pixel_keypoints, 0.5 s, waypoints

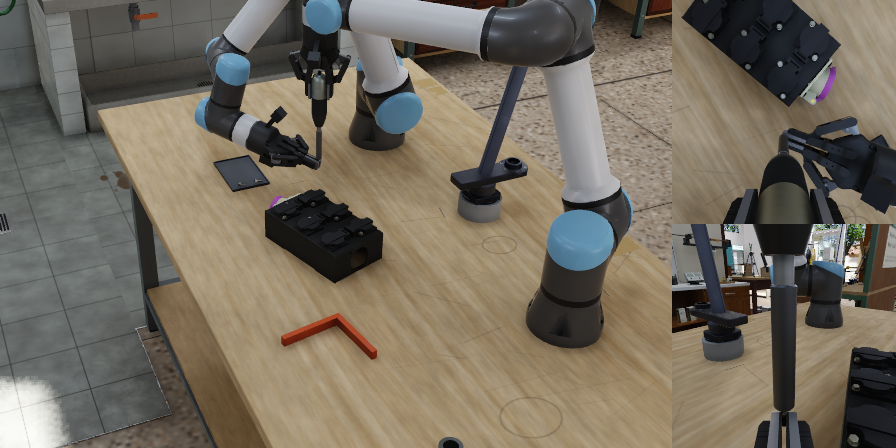R -60 -145 2151, 87 42 -24, -44 48 -76, 2. L -36 -297 2039, -2 84 54, -99 -9 10, 34. Camera 1946, 2 -83 -55

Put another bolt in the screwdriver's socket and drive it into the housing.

R429374500476400503469410497 L483217500473295499493297500
